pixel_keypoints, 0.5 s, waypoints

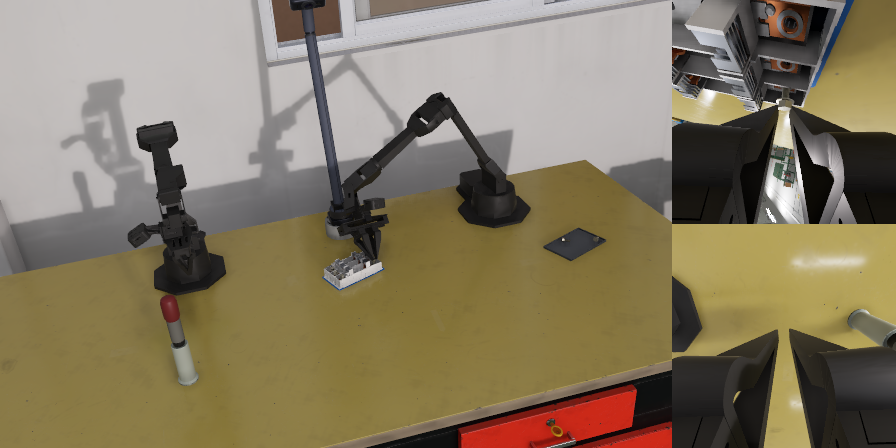R -360 111 1734, 10 87 48, 27 45 -85, 9. L 105 86 1974, 33 92 -22, 84 -18 50, 9. Camera 1095, -10 -87 -49

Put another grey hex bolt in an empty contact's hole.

R341503500 L518490502539546500533549502
